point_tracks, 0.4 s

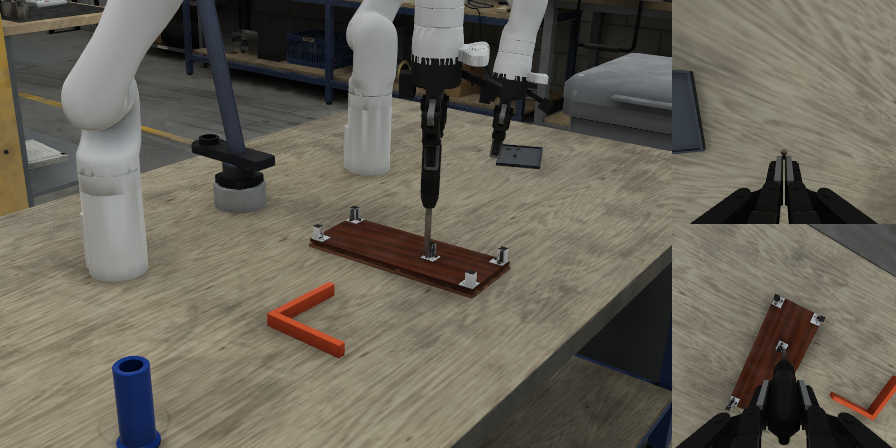R 148 -113 1250, 0 92 38, -21 38 -90, 28. L 336 -163 1704, -16 97 21, -23 17 -96, 2. Camera 571, 1 -92 -38
0: (435.4, 71.3, 1.204)
1: (433.3, 144.7, 1.272)
2: (430.2, 153.9, 1.229)
10: (507.4, 87.4, 1.679)
11: (495.7, 145.3, 1.694)
12: (496.0, 144.5, 1.714)

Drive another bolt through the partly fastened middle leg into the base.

0: (435.4, 70.6, 1.204)
1: (432.4, 146.7, 1.259)
2: (431.1, 150.6, 1.241)
10: (496.0, 94.8, 1.613)
11: (476.4, 152.3, 1.610)
12: (481.0, 154.4, 1.626)
